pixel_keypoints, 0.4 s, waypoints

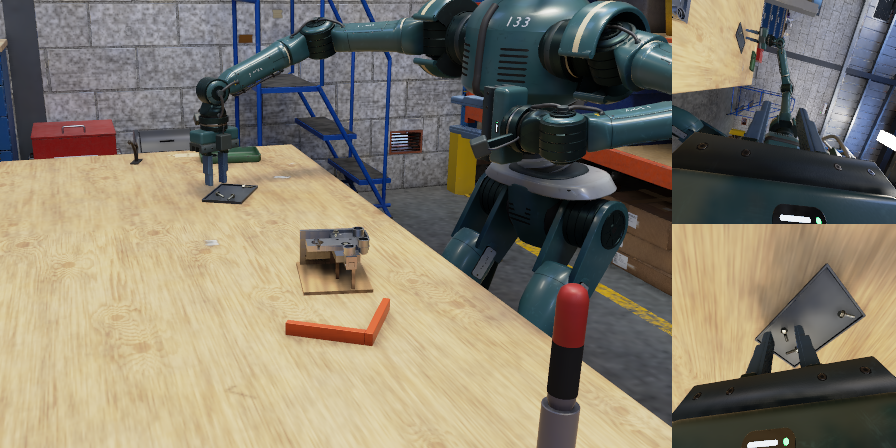R -286 -107 1816, -1 95 31, 69 -22 70, 30. L 197 -174 1215, -56 -26 79, 1 -95 -31, 36. Base. Camera 1267, 1 -95 -31

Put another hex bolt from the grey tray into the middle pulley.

R378362501373439502387434500 L677354500623310500621362500
